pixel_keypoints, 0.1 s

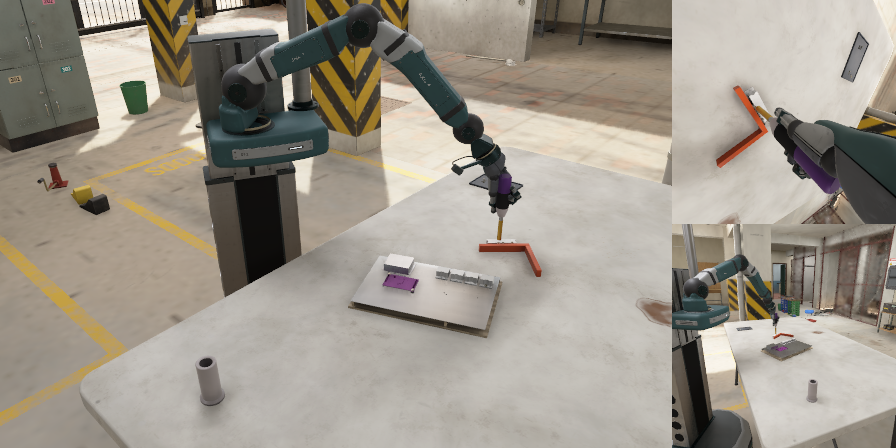R 467 -48 1440, 54 76 -36, 36 18 92, 0, tips 71 93 78, 22 52 87, 5 42 73. Base. Camera 815, -4 -88 -48

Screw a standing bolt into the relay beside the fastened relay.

R652420501681471502681473502t493503502i500498495m500501493
